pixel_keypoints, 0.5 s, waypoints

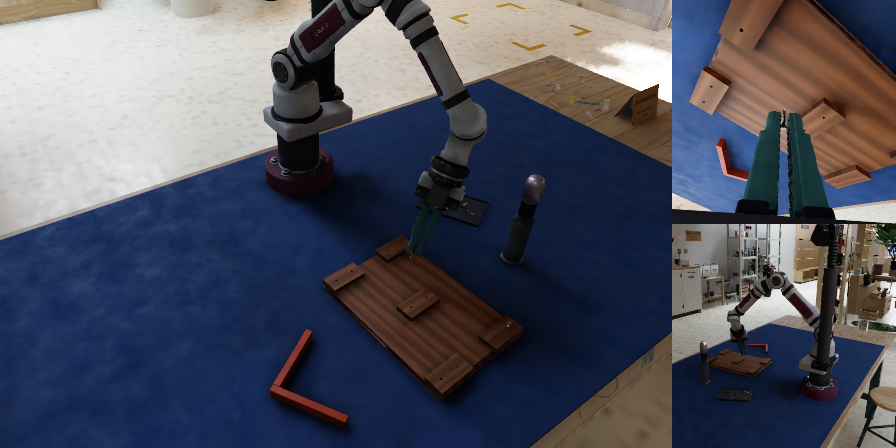R 149 44 944, -31 88 35, 91 38 -15, 6. Camera 741, 1 -76 -65

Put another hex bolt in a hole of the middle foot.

R602487514585581483595584483
